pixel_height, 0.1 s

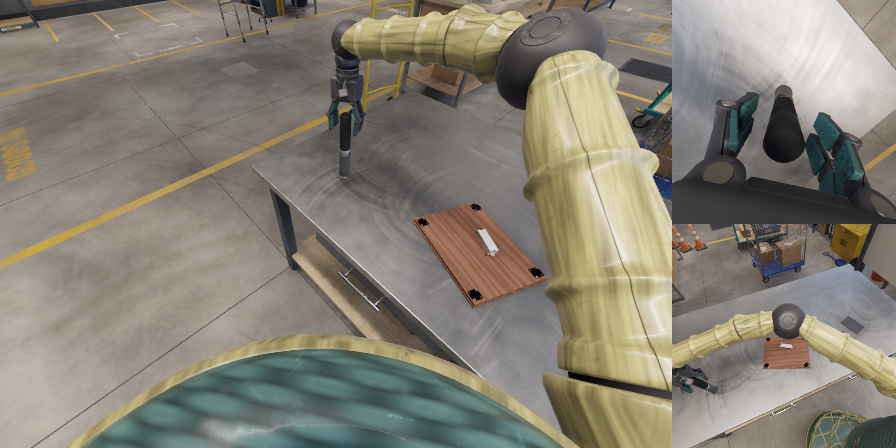R 30 463 792, -1 100 -3, -90 1 44, 70. Camera 665, 0 77 64, 100 0 0

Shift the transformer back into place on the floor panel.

R345115235
